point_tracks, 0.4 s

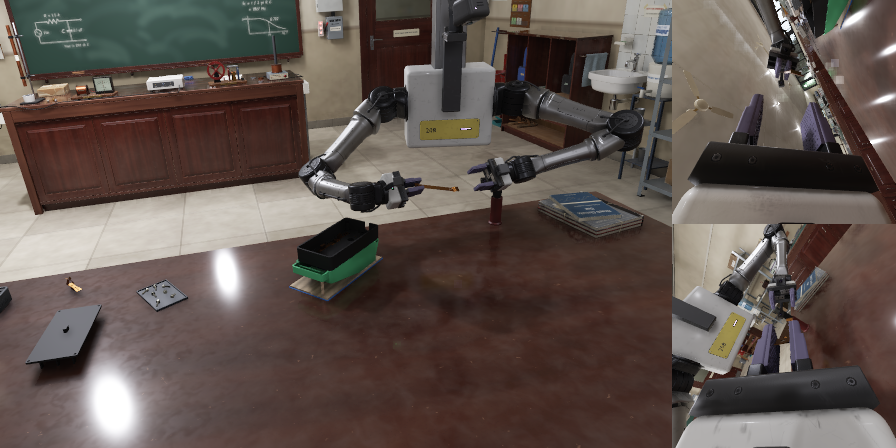R 238 -110 1492, 95 -18 24, 26 90 -34, 16. L 442 -143 1602, -94 19 -30, 27 92 -27, 48. Base. Camera 779, -6 -91 -41
0: (378.0, 192.1, 1.463)
1: (414.4, 180.0, 1.498)
2: (418.2, 190.7, 1.486)
10: (507.2, 171.5, 1.638)
11: (479.2, 187.3, 1.593)
12: (471.7, 167.7, 1.611)
base: (0.000, 0.000, 0.000)

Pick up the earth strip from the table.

0: (370.9, 198.9, 1.481)
1: (408.8, 185.9, 1.498)
2: (410.9, 192.1, 1.493)
10: (500.3, 174.2, 1.634)
11: (471.9, 190.1, 1.589)
12: (464.6, 170.4, 1.606)
